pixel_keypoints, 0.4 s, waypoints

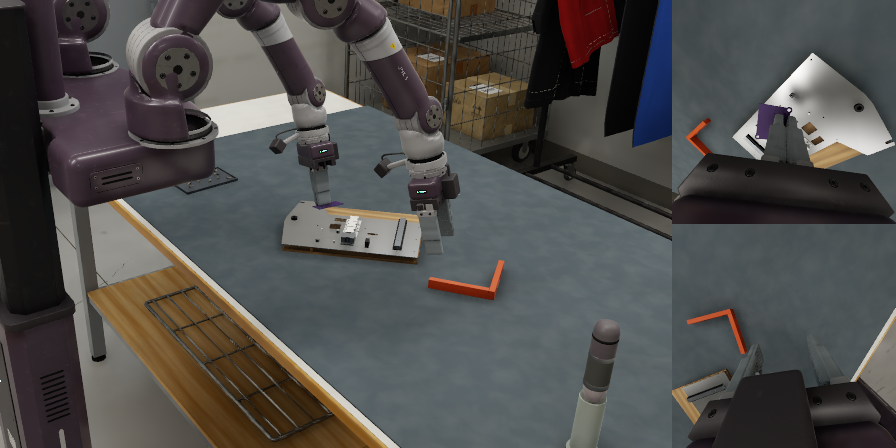R 182 25 1421, 21 91 36, -38 41 -83, 64. L -29 -55 1735, 14 96 25, -38 -18 91, 5. Base. Camera 845, 2 -89 -45

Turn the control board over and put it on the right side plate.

R591424500 L481385499488463505487470501 B500500500
